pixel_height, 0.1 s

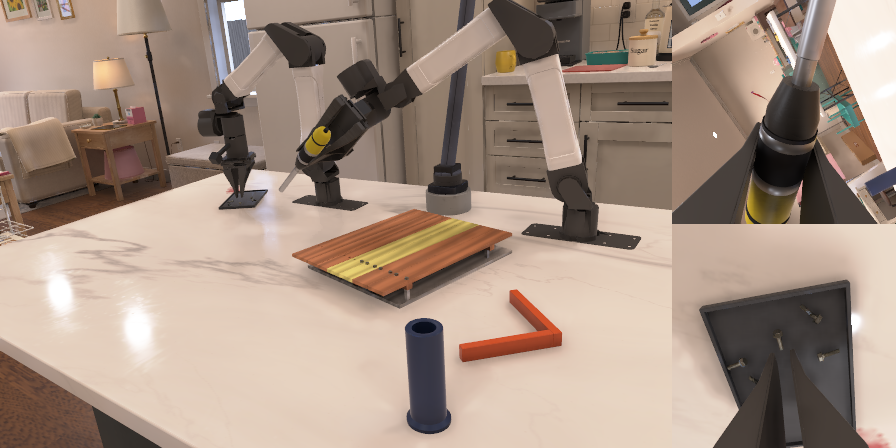R -291 380 1432, 0 100 0, -100 0 9, 10. L -75 218 1053, -65 17 -74, 56 76 -32, 31. Camera 411, -3 32 95, 100 10 0

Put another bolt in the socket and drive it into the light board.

R239194026500500500500 L306154193500500500495
